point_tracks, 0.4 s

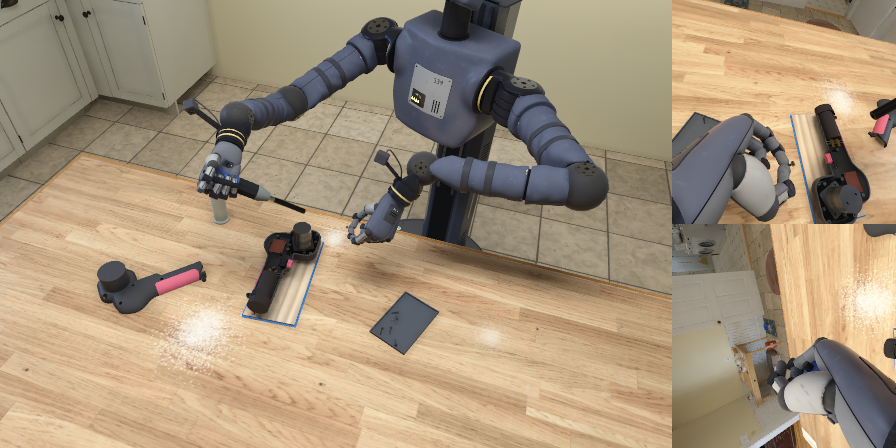R -228 -67 991, 29 43 -85, -52 82 24, 0, tips 36 65 102, 20 39 68, 6 37 69, -9 32 67, -21 29 65. L 31 16 1190, -67 25 70, 15 -88 46, 0, tips 17 -38 106, 19 -50 108, 6 -45 63, -11 -43 56, -22 -42 51. Base. Camera 1016, 0 -71 -70
0: (210.1, 166.2, 1.093)
1: (217.6, 183.3, 0.988)
2: (212.7, 192.1, 0.993)
3: (0.036, 0.065, 0.102)
4: (0.020, 0.039, 0.068)
5: (0.006, 0.037, 0.069)
6: (-0.009, 0.032, 0.067)
7: (-0.021, 0.029, 0.065)
10: (387.2, 216.4, 1.106)
11: (349.2, 226.3, 1.195)
12: (348.0, 234.0, 1.186)
13: (0.017, -0.038, 0.106)
14: (0.019, -0.050, 0.108)
15: (0.006, -0.045, 0.063)
16: (-0.011, -0.043, 0.056)
17: (-0.022, -0.042, 0.051)
base: (0.000, 0.000, 0.000)

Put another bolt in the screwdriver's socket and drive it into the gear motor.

0: (216.7, 166.4, 1.098)
1: (224.7, 184.2, 0.993)
2: (219.7, 192.8, 0.998)
3: (0.034, 0.072, 0.098)
4: (0.020, 0.045, 0.054)
5: (0.005, 0.044, 0.053)
6: (-0.010, 0.039, 0.047)
7: (-0.022, 0.040, 0.050)
10: (387.4, 216.2, 1.106)
11: (349.3, 226.1, 1.195)
12: (348.1, 233.8, 1.186)
13: (0.019, -0.052, 0.098)
14: (0.022, -0.037, 0.098)
17: (-0.022, -0.041, 0.051)
